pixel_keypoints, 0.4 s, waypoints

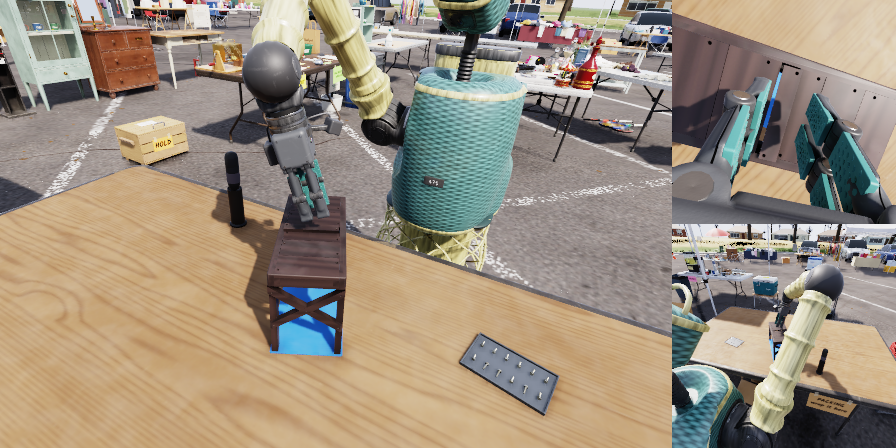R -41 -37 664, 24 82 51, 1 53 -85, 35. Base. Camera 564, 5 -85 -53

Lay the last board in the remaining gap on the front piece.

R486379501486462503484485504 B500500500
